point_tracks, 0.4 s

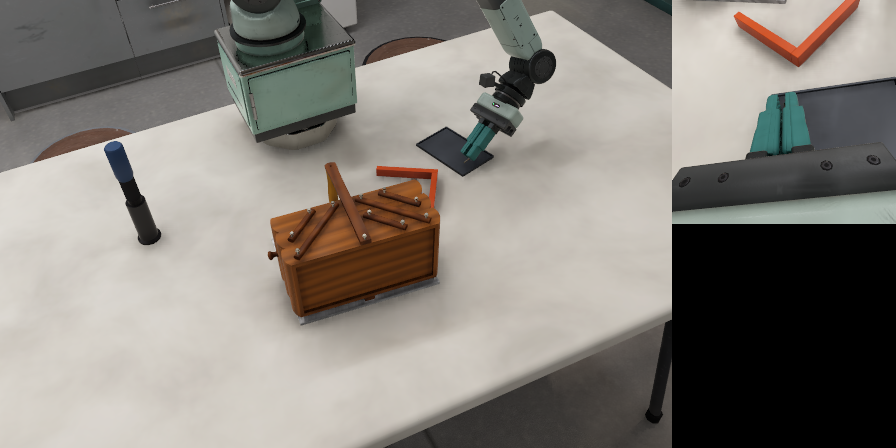R 288 -155 1376, -57 82 10, -63 -51 58, 6. Camera 920, -8 -71 -70
0: (502.4, 104.3, 1.364)
1: (473.9, 153.7, 1.368)
2: (464.7, 148.3, 1.383)

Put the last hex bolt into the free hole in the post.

0: (480.5, 98.3, 1.263)
1: (451.7, 152.1, 1.306)
2: (446.0, 146.9, 1.319)
